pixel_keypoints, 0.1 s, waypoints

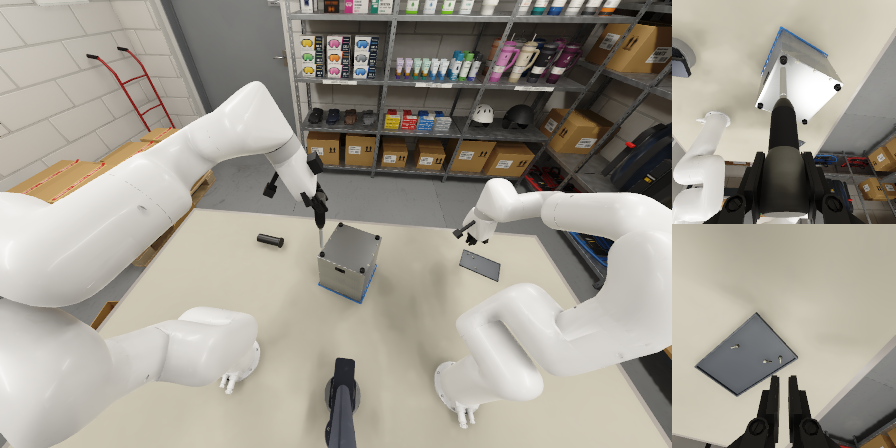R 548 61 901, 13 66 74, -32 -68 66, 8. L -44 -60 576, 42 61 67, -3 -73 68, 34. Camera 1568, 0 -68 -73

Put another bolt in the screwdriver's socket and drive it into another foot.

R647499526641532521634521529 L457409499482456491482471508
